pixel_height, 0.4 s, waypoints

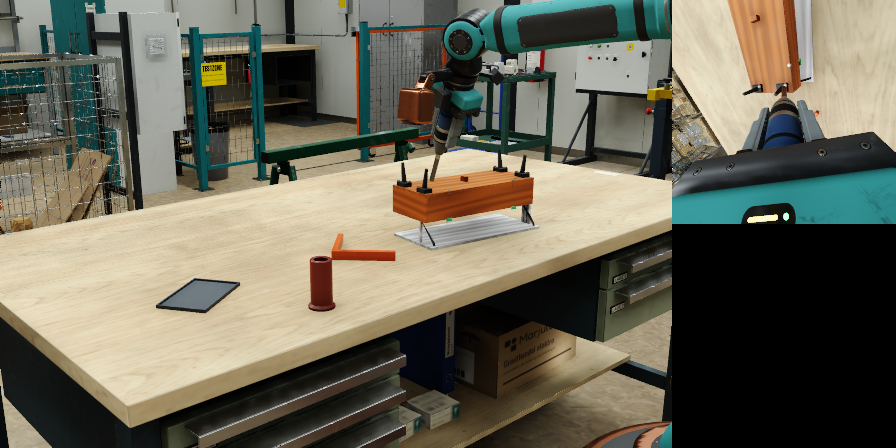R 216 258 1613, -16 91 39, 53 41 -74, 37. Camera 505, 0 26 96, 100 2 0

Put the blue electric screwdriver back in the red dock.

R433132276486473485490
